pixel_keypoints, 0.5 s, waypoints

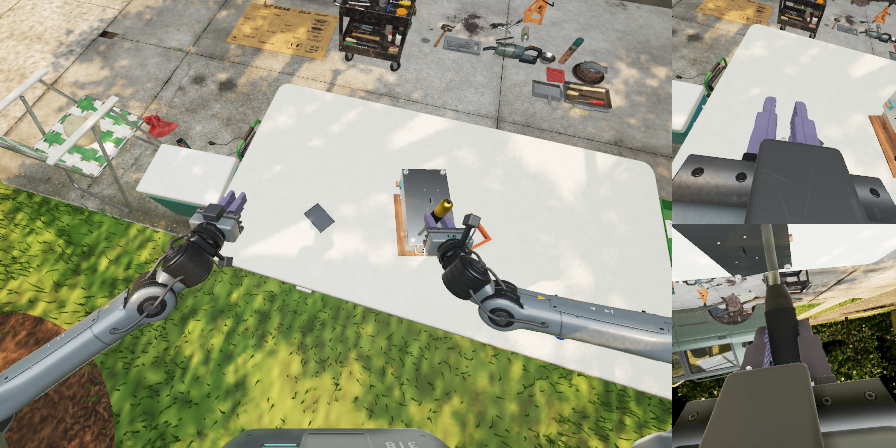R 264 -16 681, 2 -59 80, -100 -2 1, 30. L -247 -64 637, 17 -68 72, 98 17 -6, 18. Base. Head 0 69. Camera 1758, 0 -36 -93

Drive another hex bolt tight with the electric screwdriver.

R611536514600491512593490511 L376511500 E500500
